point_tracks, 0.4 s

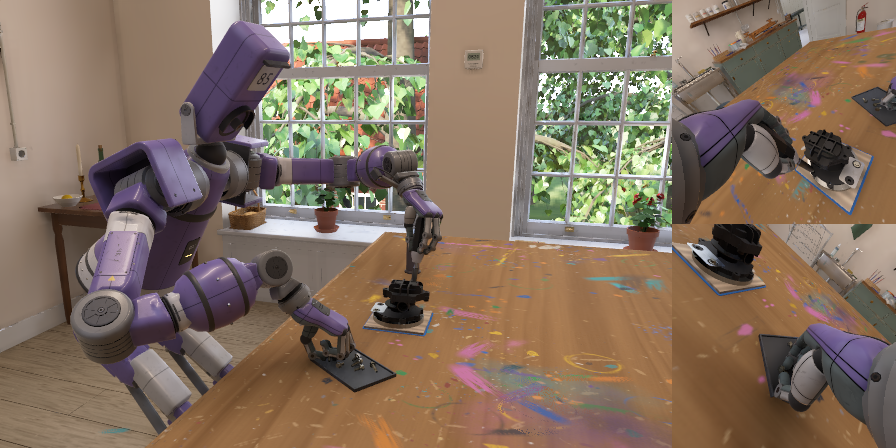R -13 270 1042, 1 97 23, 100 0 -5, 0, tips 17 36 106, 18 58 108, 6 44 74, -10 40 66. L 192 54 1255, -12 99 4, -65 -11 76, 21, tips 13 -27 124, 24 -62 125, 5 -65 126, -10 -43 56. Base. Camera 1256, -1 -97 -22
0: (327.2, 303.7, 1.015)
1: (323.1, 361.7, 1.043)
2: (333.4, 361.9, 1.041)
3: (0.017, 0.036, 0.106)
4: (0.018, 0.058, 0.108)
5: (0.006, 0.044, 0.074)
6: (-0.010, 0.040, 0.066)
10: (423.6, 195.3, 1.250)
11: (410.4, 245.0, 1.271)
12: (423.8, 247.5, 1.240)
13: (0.013, -0.027, 0.124)
14: (0.024, -0.062, 0.125)
15: (0.005, -0.065, 0.126)
16: (-0.010, -0.043, 0.056)
base: (0.000, 0.000, 0.000)

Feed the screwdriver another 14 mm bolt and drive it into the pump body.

0: (327.2, 303.7, 1.015)
1: (323.0, 361.7, 1.043)
2: (333.3, 361.8, 1.042)
10: (431.4, 195.7, 1.280)
11: (417.2, 244.2, 1.281)
12: (425.8, 245.5, 1.261)
13: (0.016, -0.054, 0.115)
14: (0.022, -0.052, 0.122)
15: (0.005, -0.049, 0.119)
